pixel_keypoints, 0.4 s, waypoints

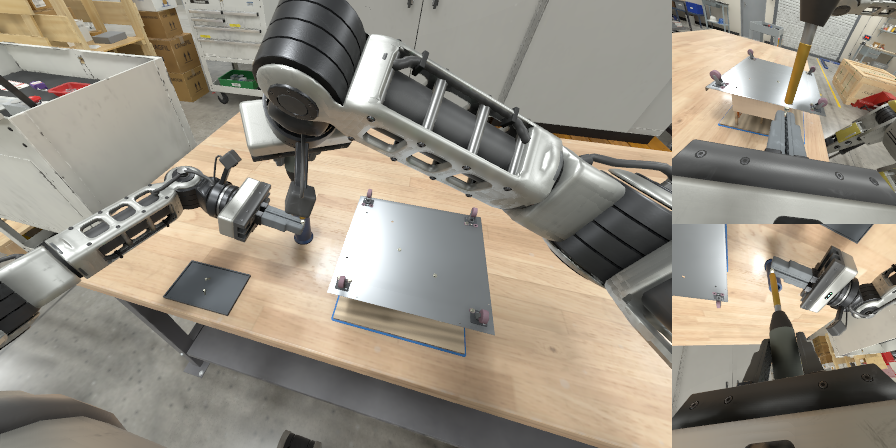R -58 -98 386, -20 5 98, -96 20 -20, 34. L -70 3 493, 94 33 2, -23 70 -68, 2. Base. Head 16 46. Camera 510, 0 -70 -72

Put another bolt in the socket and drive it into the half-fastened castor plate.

R464352514466400501451403519 L398469499459506503462496495 B500500500 E501500
